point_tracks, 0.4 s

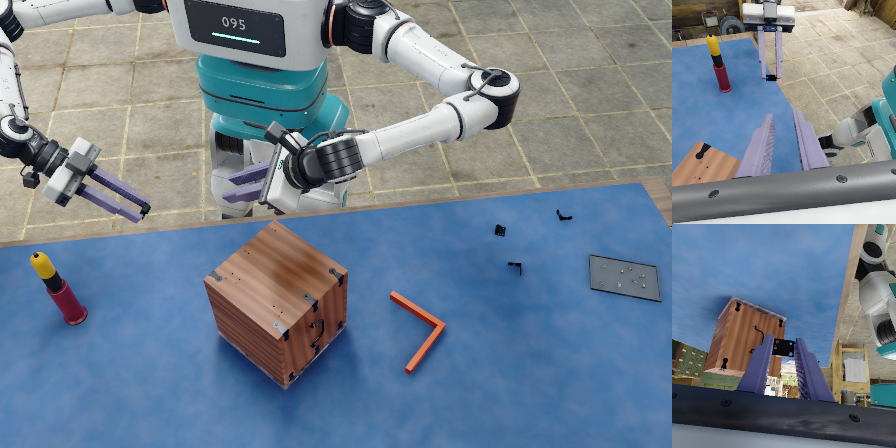R -398 -30 1186, 76 50 40, 19 -77 61, 29. L -185 -65 1067, -73 13 67, 22 -88 41, 26. Base. Camera 1091, 1 -63 -78
0: (81.6, 176.4, 1.138)
1: (132.7, 217.6, 1.172)
2: (142.2, 199.2, 1.201)
10: (277.4, 174.8, 0.987)
11: (236.7, 176.3, 1.077)
12: (229.4, 198.3, 1.058)
base: (0.000, 0.000, 0.000)

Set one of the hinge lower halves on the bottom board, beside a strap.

0: (111.2, 171.3, 1.138)
1: (168.3, 199.1, 1.142)
2: (175.5, 181.2, 1.159)
10: (253.6, 171.9, 1.020)
11: (209.9, 166.1, 1.098)
12: (203.1, 188.5, 1.083)
